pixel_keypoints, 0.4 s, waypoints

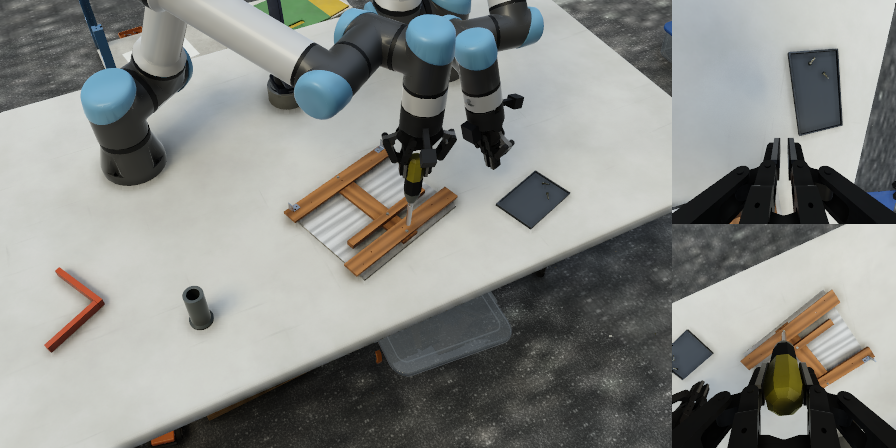R 149 -110 1170, 1 63 77, -100 6 -4, 33. L 337 -144 1352, 28 67 68, 54 48 -69, 8. Camera 1073, -1 -62 -78

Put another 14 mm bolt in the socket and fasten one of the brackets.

R584337498589409498567412499 L690347493693411503678407499
